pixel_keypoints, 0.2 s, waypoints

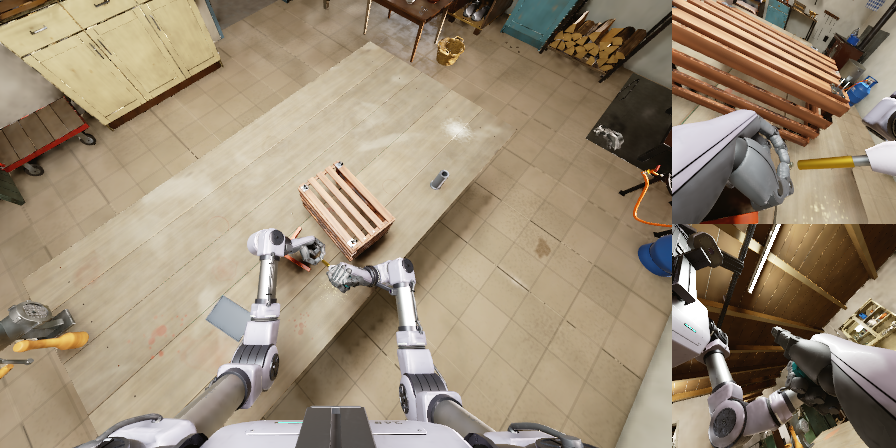R -15 193 599, -73 58 -37, -42 -80 -43, 0, tips 68 94 80, 21 32 67, 5 29 60, -10 27 57, -27 39 70. L -52 129 805, 60 73 34, -45 65 -61, 0, tips 16 -39 108, 21 -51 110, 5 -44 68, -11 -41 60, -27 -38 55. Base. Head 0 69. Camera 869, 0 -36 -93

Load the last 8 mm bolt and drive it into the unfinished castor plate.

R524563499496611502491600496t496501500i500502497m500504498r500502496l500501497 L463517500t501498499i500502499m500500501r500500500l500500500
